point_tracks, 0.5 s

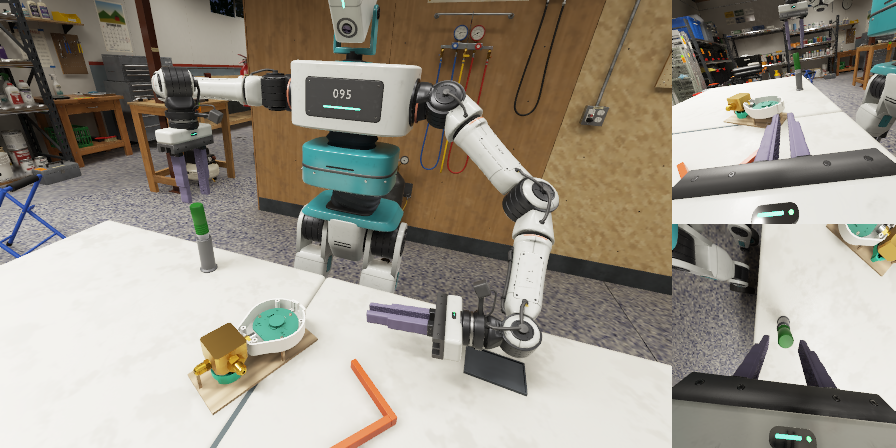R -357 -77 796, -4 89 45, -34 41 -85, 54. L 78 181 636, -93 -6 35, 34 -42 84, 14. Base. Camera 540, 4 -89 -45
0: (186.9, 145.6, 0.742)
1: (205.2, 188.1, 0.827)
2: (184.3, 197.7, 0.764)
10: (434.7, 321.8, 0.593)
11: (375.1, 306.5, 0.650)
12: (371.1, 317.5, 0.621)
base: (0.000, 0.000, 0.000)

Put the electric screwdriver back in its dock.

done
